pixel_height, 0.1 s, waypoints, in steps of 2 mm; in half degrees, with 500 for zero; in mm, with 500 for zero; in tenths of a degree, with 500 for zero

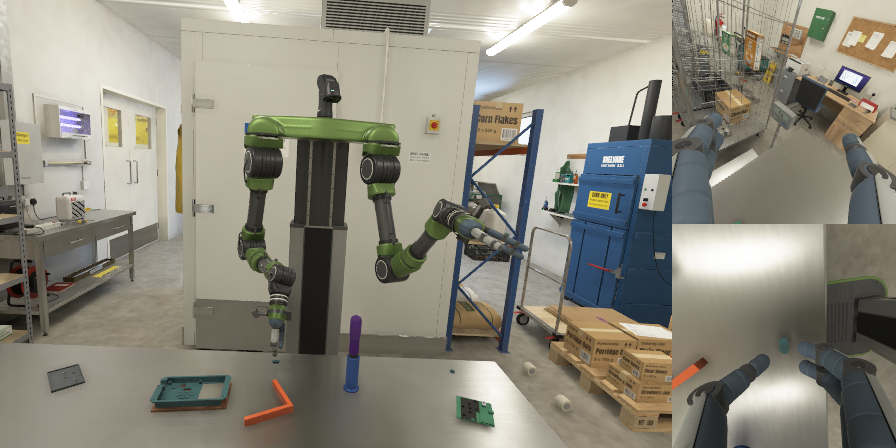R -161 618 1119, 0 100 0, 0 0 100, 30, tips 0 -24 145, 12 23 147, -12 23 147. L 432 181 853, 62 29 -72, -70 -19 -68, 126, tips 0 75 146, 12 -74 147, -12 -74 147. Base. Camera 1433, 1 17 99, 100 -6 0

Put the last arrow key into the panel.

R275351400500502500470t500522491i500482494m500482494 L509248626500501500500t500501500 B500500500
